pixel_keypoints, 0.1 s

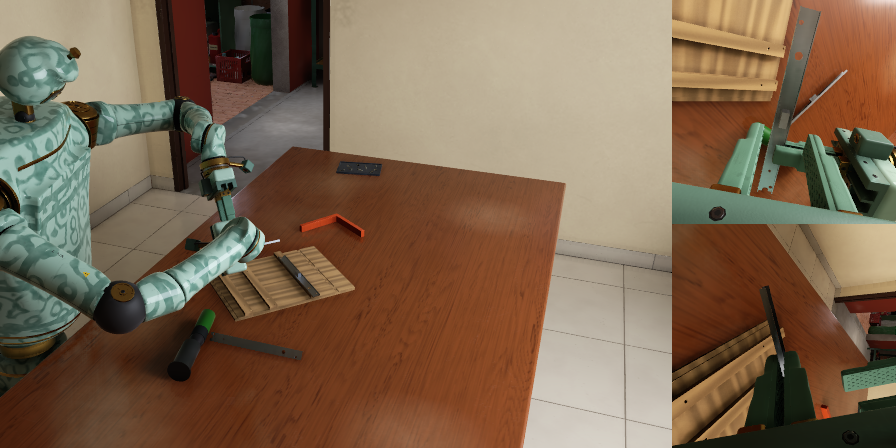R -266 68 1616, -37 18 91, -25 -96 8, 3. L -246 1 1649, 25 96 -10, 37 -19 -91, 35. Base. Camera 937, 1 -89 -45

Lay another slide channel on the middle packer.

R395532500384549500381538500 L381425499396496500391503500
